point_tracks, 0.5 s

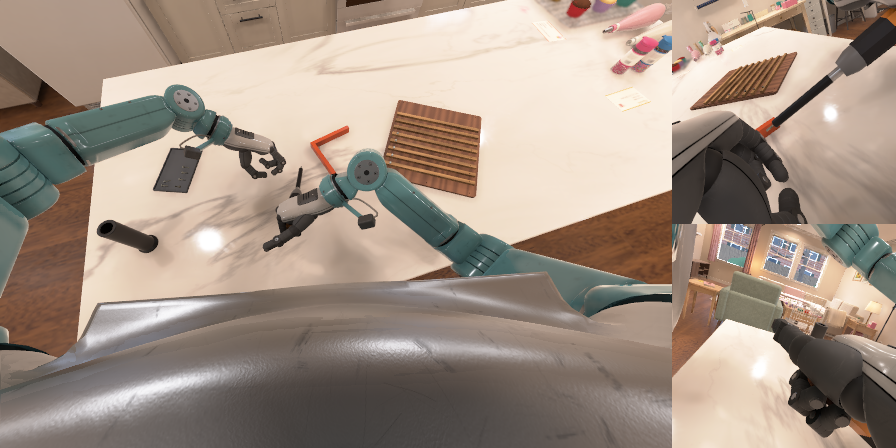R -97 40 481, -28 72 64, -96 -13 -27, 0, tips 67 94 79, 22 37 62, 5 35 57. L -172 -125 590, 16 64 75, -95 31 -6, 2, tips 17 -34 106, 18 -60 108, 6 -44 74. Base. Head -4 68. Camera 550, 0 -38 -93
0: (299.8, 197.2, 0.405)
1: (294.6, 242.1, 0.483)
2: (285.2, 241.1, 0.478)
3: (0.067, 0.094, 0.079)
4: (0.022, 0.037, 0.062)
5: (0.005, 0.035, 0.057)
10: (249.3, 132.4, 0.500)
11: (265.6, 176.6, 0.589)
12: (273.8, 174.1, 0.591)
13: (0.017, -0.034, 0.106)
14: (0.018, -0.060, 0.108)
15: (0.006, -0.044, 0.074)
base: (0.000, 0.000, 0.000)
head: (-0.068, 1.186)

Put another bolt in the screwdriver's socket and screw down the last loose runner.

0: (341.4, 141.1, 0.405)
1: (305.2, 191.3, 0.453)
2: (297.4, 184.8, 0.448)
3: (0.063, 0.096, 0.079)
4: (0.023, 0.040, 0.059)
5: (0.005, 0.039, 0.055)
10: (249.2, 132.5, 0.500)
11: (265.4, 176.7, 0.589)
12: (273.8, 174.2, 0.591)
15: (0.007, -0.043, 0.074)
